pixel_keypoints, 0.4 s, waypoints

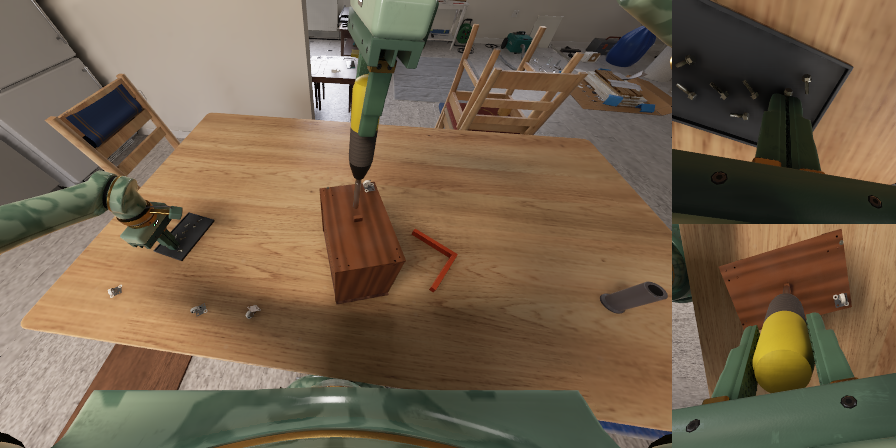R 36 -140 291, -9 60 80, -13 -80 58, 37. L -462 58 634, 1 59 81, -13 80 -59, 1. Base. Head 0 54. Camera 562, 0 -59 -81

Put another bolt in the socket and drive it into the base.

R553139493529343534526331459 L308490499336532504338526496 B500500500 E500499
